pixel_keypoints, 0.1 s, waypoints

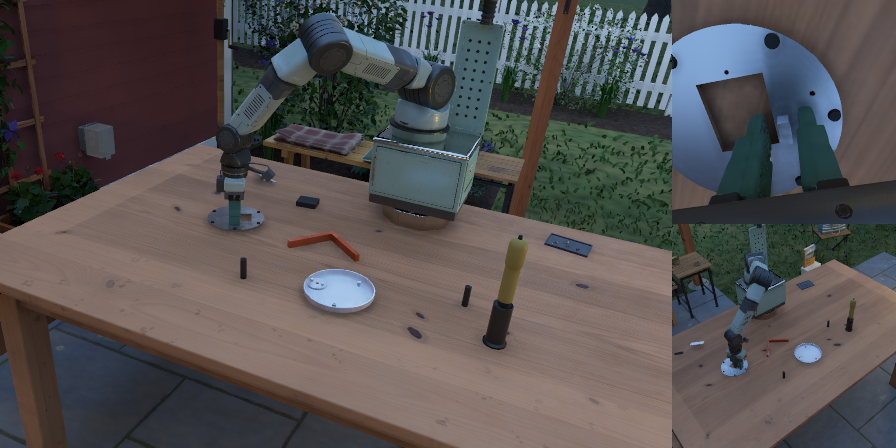R -266 -16 1517, -8 90 44, 11 44 -89, 24. Camera 696, 8 -90 -44

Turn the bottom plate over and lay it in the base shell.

R399426500399486493398492506
